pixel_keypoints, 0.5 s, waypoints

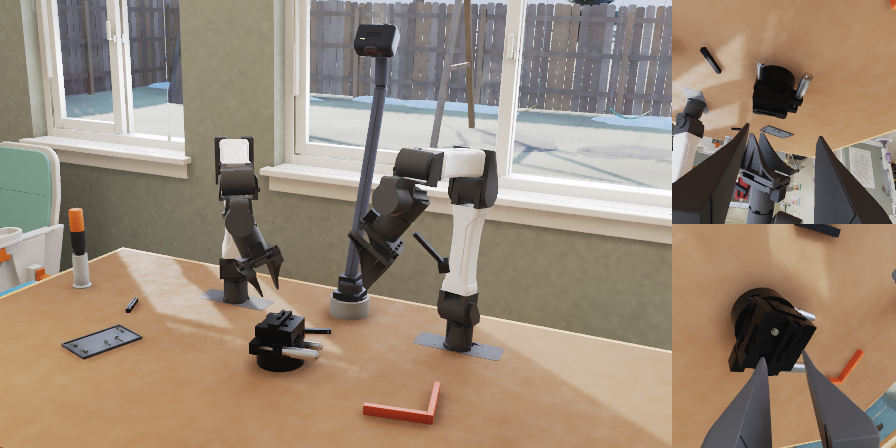R -147 139 1551, 40 90 17, 86 -43 26, 34. L 73 108 1431, -60 70 40, -30 26 -92, 64. Camera 728, 2 -96 -28

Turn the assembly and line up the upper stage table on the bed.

R434517493426600497452599484 L574517500
